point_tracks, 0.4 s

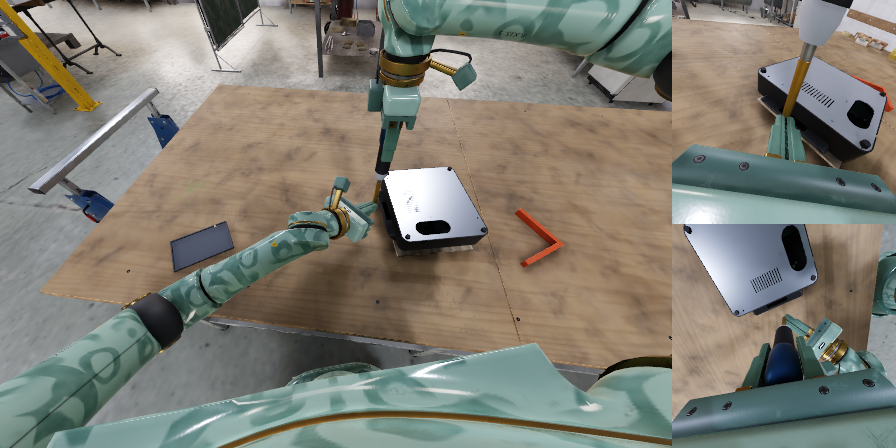R 97 -146 429, 1 57 82, -7 82 -56, 35. L 88 -43 565, 67 -28 69, 68 61 -41, 1. Base. Head -9 56. Camera 530, 0 -56 -83
0: (399.9, 77.7, 0.330)
1: (384.9, 138.0, 0.444)
2: (386.6, 156.0, 0.414)
10: (338.5, 218.9, 0.483)
11: (373.1, 208.6, 0.561)
12: (366.9, 203.7, 0.569)
base: (0.000, 0.000, 0.000)
head: (-0.152, 0.975)

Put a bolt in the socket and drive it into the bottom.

0: (401.0, 76.8, 0.330)
1: (388.8, 143.6, 0.433)
2: (383.7, 148.9, 0.424)
10: (338.4, 218.8, 0.482)
11: (372.9, 208.3, 0.560)
12: (367.0, 203.7, 0.569)
